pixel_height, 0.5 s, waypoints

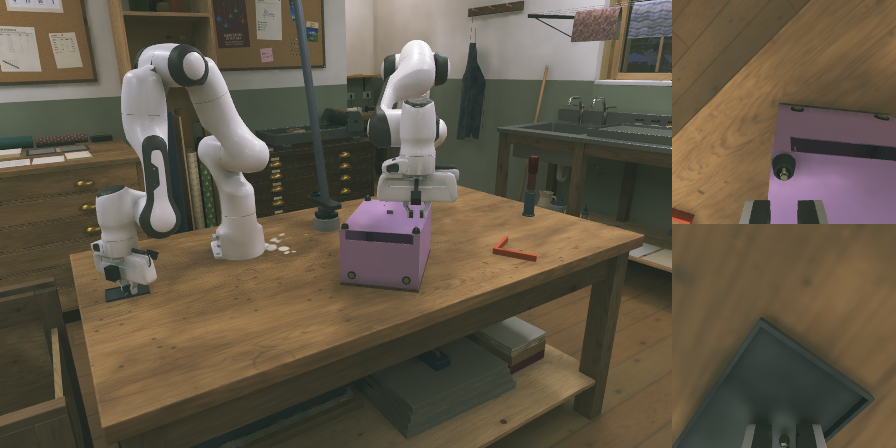R -590 575 1211, 0 100 0, 89 0 -46, 15. L 197 373 1190, 1 100 0, -98 1 18, 17. Camera 592, -1 32 95, 100 3 0

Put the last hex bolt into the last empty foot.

R128288015500500500500 L415212221500500500500
